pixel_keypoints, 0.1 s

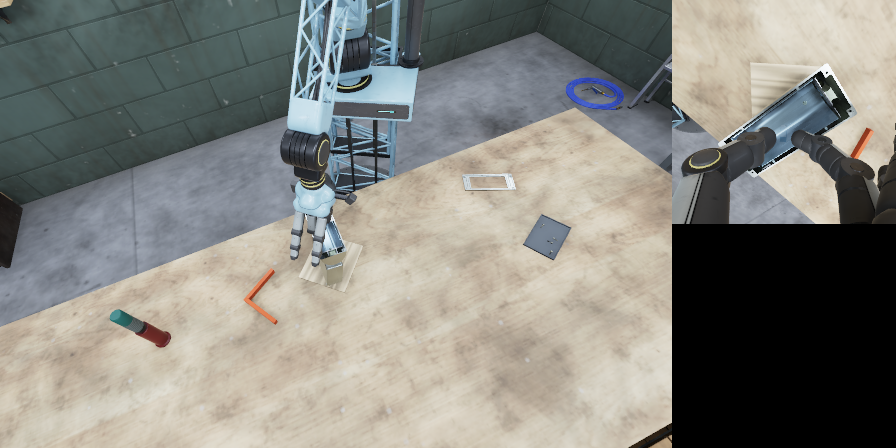R -36 -2 911, 10 56 82, -36 79 -49, 16, tips 0 -21 176, 30 120 161, 0 18 178, -30 121 161. Base. Camera 970, -10 -56 -82

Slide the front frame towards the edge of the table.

R479454491489486495483504490t500500500i500503497m500499500r500503497 B500500500
